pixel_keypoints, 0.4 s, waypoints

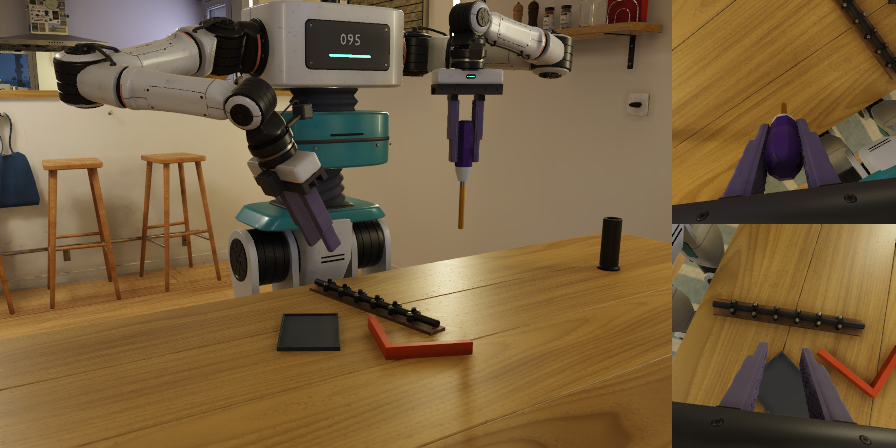R -23 26 1034, 39 77 50, 65 15 -74, 40. L 252 -134 1230, 0 98 20, -99 2 -10, 32. Base. Camera 379, 0 -98 -20

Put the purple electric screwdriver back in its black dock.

R447410485462502481485510481 L674293519666383520676384518 B500500500
